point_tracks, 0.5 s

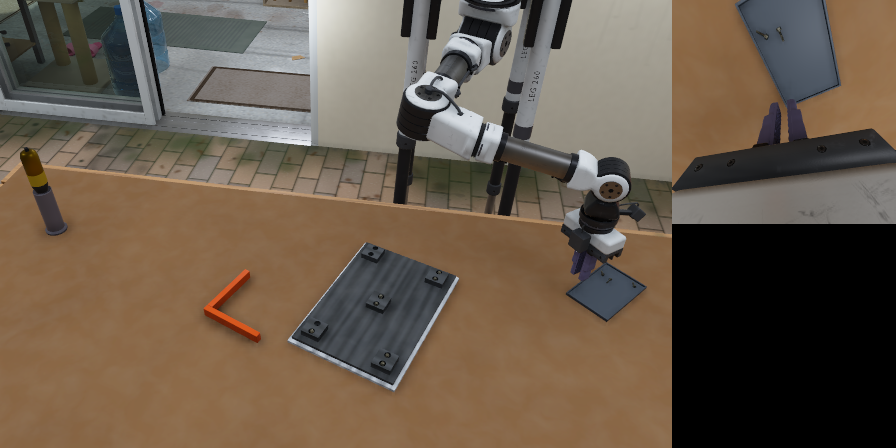R 497 96 1221, 1 78 62, 47 54 -70, 11. Base. Camera 1671, 1 -77 -64
0: (594.8, 223.8, 1.147)
1: (574.0, 265.6, 1.232)
2: (585.5, 274.7, 1.210)
base: (0.000, 0.000, 0.000)

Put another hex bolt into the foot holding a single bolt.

0: (625.8, 230.8, 1.177)
1: (601.2, 270.1, 1.264)
2: (614.3, 278.5, 1.245)
